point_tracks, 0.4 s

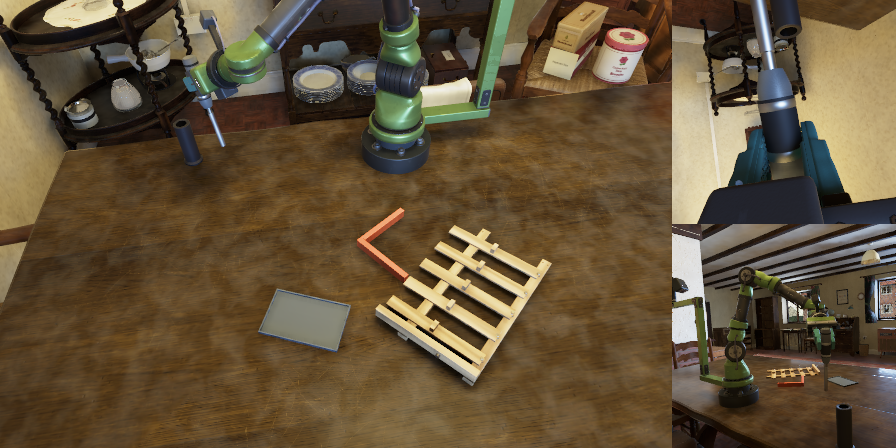R -280 -293 933, -60 -11 79, -70 55 -45, 29. Camera 1508, -4 -67 -74
0: (221.0, 69.9, 0.838)
1: (207.1, 73.8, 0.944)
2: (186.9, 83.8, 0.922)

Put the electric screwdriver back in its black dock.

0: (197.1, 51.5, 0.872)
1: (167.6, 54.6, 0.954)
2: (160.2, 58.9, 0.943)
